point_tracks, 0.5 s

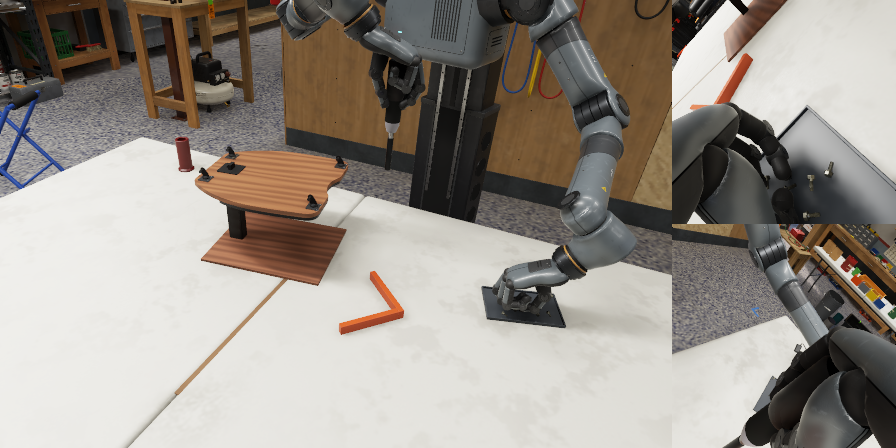R 109 -229 866, 2 82 57, 100 2 -7, 18, tips 8 28 122, 25 64 124, 6 61 124, -14 43 56. L 356 171 936, -6 88 46, 96 18 -21, 0, tips 17 -35 107, 25 -58 109, 6 -44 75, -13 -40 67. Base. Camera 1406, 2 -84 -54
0: (397.8, 29.2, 0.798)
1: (384.0, 98.1, 0.868)
2: (404.7, 98.2, 0.865)
3: (0.008, 0.028, 0.122)
4: (0.025, 0.064, 0.124)
5: (0.006, 0.061, 0.124)
6: (-0.014, 0.043, 0.056)
10: (529.8, 257.8, 0.880)
11: (519.6, 310.2, 0.934)
12: (509.1, 308.0, 0.938)
13: (0.017, -0.035, 0.107)
14: (0.025, -0.058, 0.109)
15: (0.006, -0.044, 0.075)
16: (-0.013, -0.040, 0.067)
base: (0.000, 0.000, 0.000)

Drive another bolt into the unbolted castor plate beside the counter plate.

0: (397.7, 28.6, 0.798)
1: (388.0, 97.6, 0.867)
2: (400.5, 97.6, 0.865)
3: (0.017, 0.063, 0.107)
4: (0.023, 0.045, 0.117)
5: (0.006, 0.045, 0.116)
6: (-0.013, 0.043, 0.056)
10: (529.3, 259.7, 0.883)
11: (519.3, 311.8, 0.937)
12: (508.7, 309.6, 0.941)
13: (0.018, -0.035, 0.107)
